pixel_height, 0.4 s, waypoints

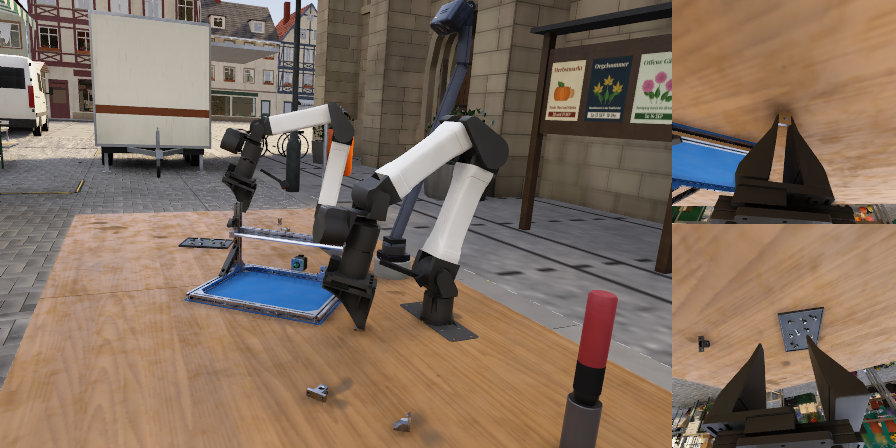R -267 292 1531, -34 94 -2, 6 0 -100, 56. L 71 391 910, -20 98 2, -13 0 -99, 13. Camera 408, 1 21 98, 100 -5 0

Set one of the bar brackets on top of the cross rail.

R245206116 L361317024500500499490
